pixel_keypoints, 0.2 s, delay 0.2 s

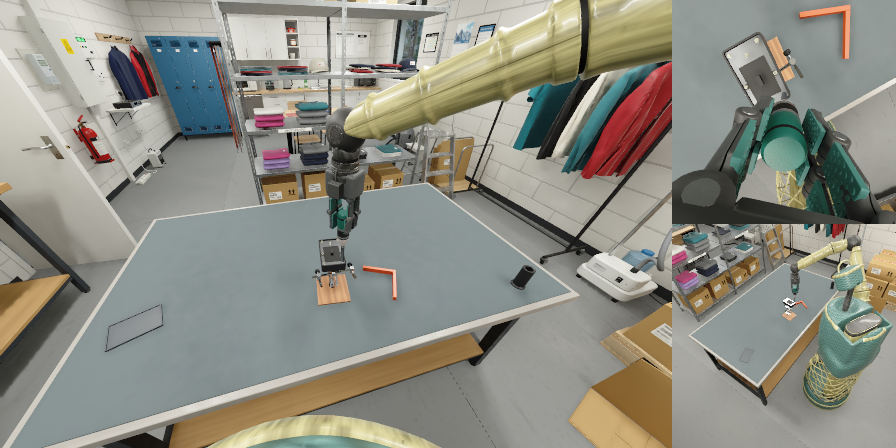R 20 -6 598, -1 80 59, 82 34 -45, 32. Base. Head 11 36. Camera 708, 0 -80 -59

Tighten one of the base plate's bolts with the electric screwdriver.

R507433496502492490511498507 B500500500
